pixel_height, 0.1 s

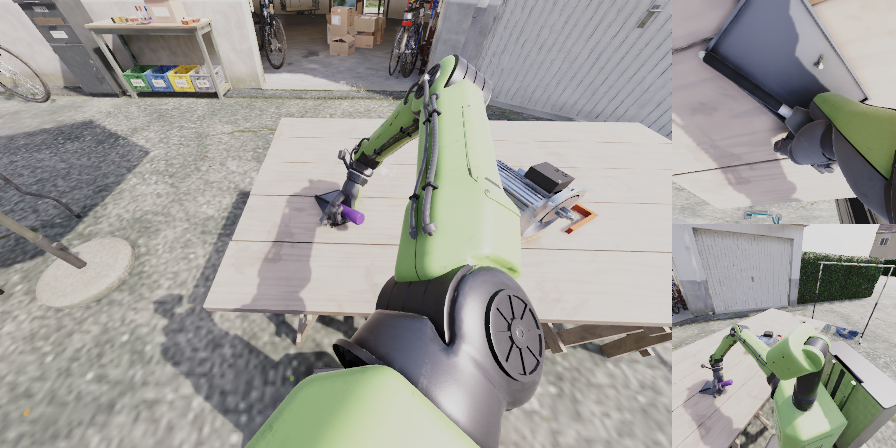R -38 491 437, -76 16 -63, 25 97 -6, 0, tips 24 60 119, 16 61 124, 6 38 72, -10 35 66. Base. Head -48 50. Camera 530, 0 76 65, 100 0 0

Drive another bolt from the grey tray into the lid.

R324217045494498502500t496522486i506472486m500501496r501502495 E500500
